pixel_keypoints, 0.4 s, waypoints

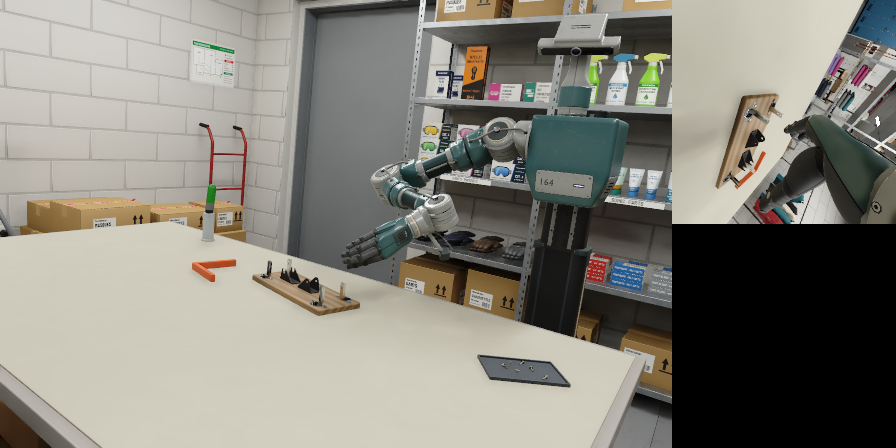R 61 72 1286, -78 22 59, -47 42 -78, 96, tips 15 -13 123, 21 104 125, 4 106 126, -12 107 121, -28 104 102. Base. Camera 420, 9 -98 -18

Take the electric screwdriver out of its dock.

R519532567504515568472528583t500500500i500502499m500500500r500500500l500500500 B500500500
